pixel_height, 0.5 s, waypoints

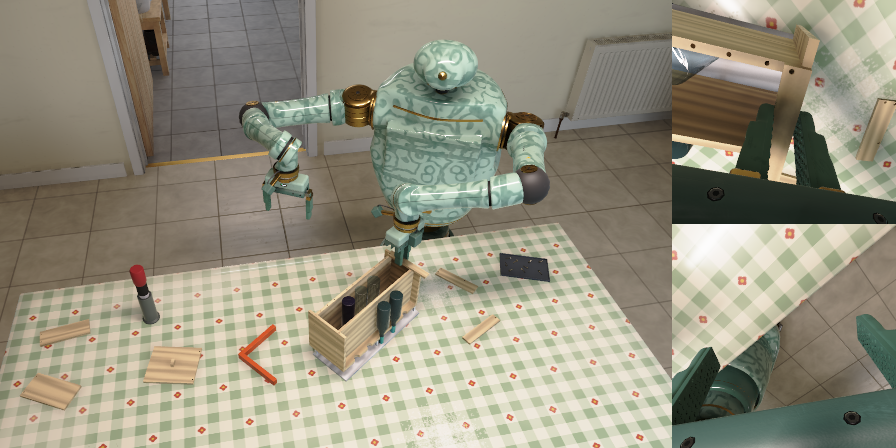R -122 1073 1253, 0 100 0, -96 0 30, 110. L 193 1134 1128, 0 100 0, 68 0 73, 18. Base. Camera 1318, 1 67 74, 100 -1 0

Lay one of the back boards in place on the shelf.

R287209245 L401257182500500500513
